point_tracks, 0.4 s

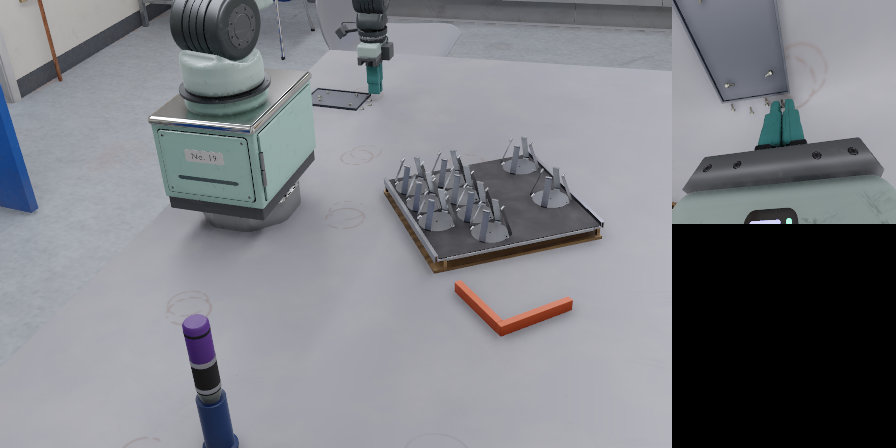R 97 -335 2023, 7 85 53, 38 -51 77, 6. Camera 812, -7 -85 -52
0: (372.1, 39.5, 1.960)
1: (372.6, 88.6, 2.013)
2: (376.3, 84.6, 2.033)

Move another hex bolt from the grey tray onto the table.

0: (372.9, 45.2, 1.966)
1: (374.0, 93.6, 2.022)
2: (377.0, 90.4, 2.037)
